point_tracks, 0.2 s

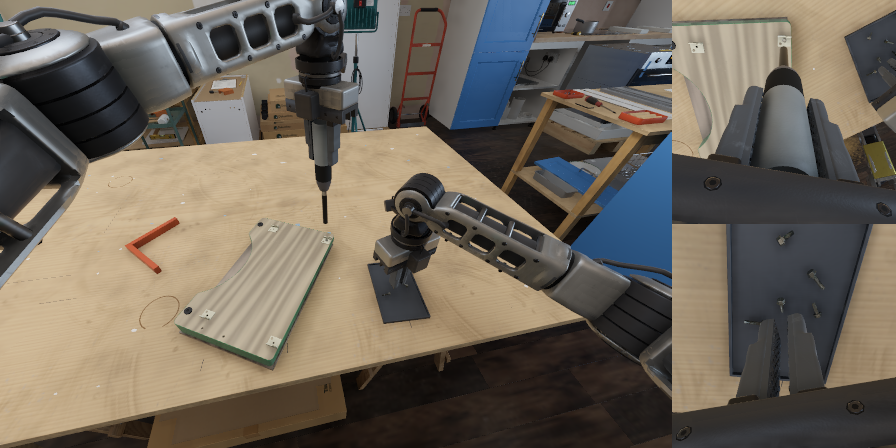R 129 115 539, 0 74 67, 89 -31 34, 8. L -23 -126 473, 0 74 67, 83 37 -42, 32. Base. Head 4 42. Camera 487, 0 -74 -67
0: (407.6, 237.2, 0.459)
1: (391.4, 280.6, 0.534)
2: (402.3, 275.5, 0.544)
10: (319.2, 80.6, 0.392)
11: (333.9, 157.5, 0.462)
12: (310.9, 150.1, 0.483)
base: (0.000, 0.000, 0.000)
head: (0.069, 0.732)

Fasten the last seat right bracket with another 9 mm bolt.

0: (406.9, 242.3, 0.466)
1: (390.9, 284.6, 0.541)
2: (402.0, 279.2, 0.551)
10: (319.2, 79.9, 0.391)
11: (326.6, 154.6, 0.468)
12: (317.8, 151.8, 0.476)
head: (0.067, 0.733)
